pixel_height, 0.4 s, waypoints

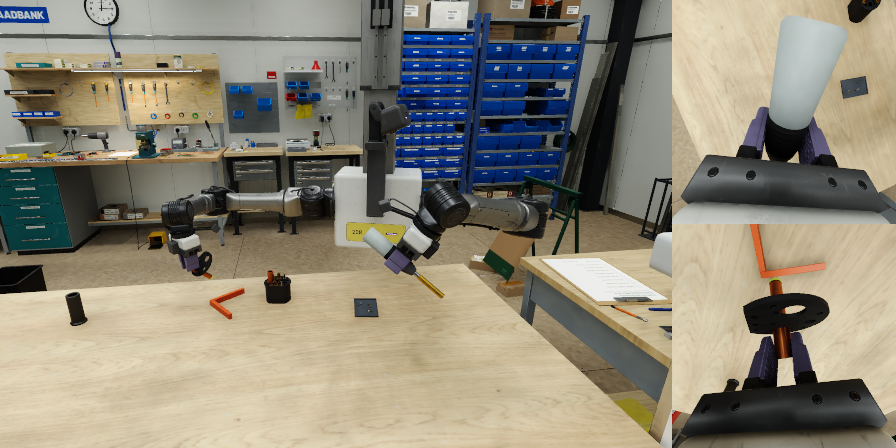R -460 501 1116, 6 100 7, 74 0 -68, 20. L 134 360 813, -54 82 21, 36 0 93, 37. Base. Camera 689, 0 32 95, 100 1 0

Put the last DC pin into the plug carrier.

R201259205486451507480 L395260331500500500463 B500500500
